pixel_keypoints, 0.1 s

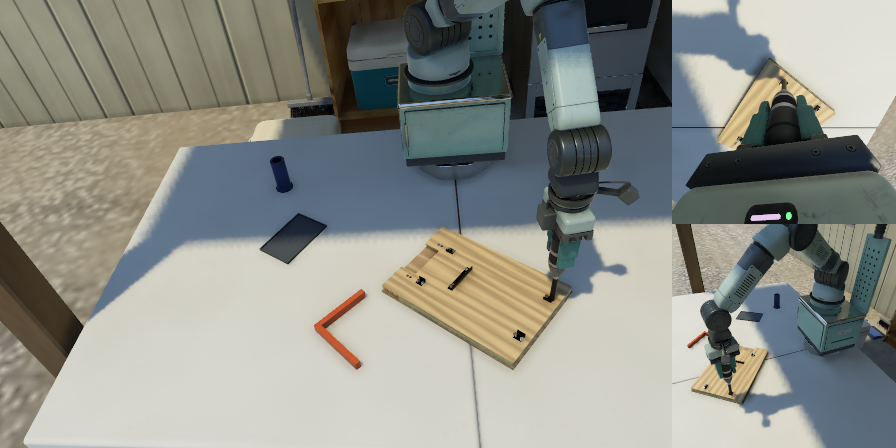R 400 51 955, 16 72 67, 8 67 -74, 36. Camera 1654, -16 -73 -67

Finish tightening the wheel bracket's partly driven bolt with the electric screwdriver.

R730463498720533484724545512
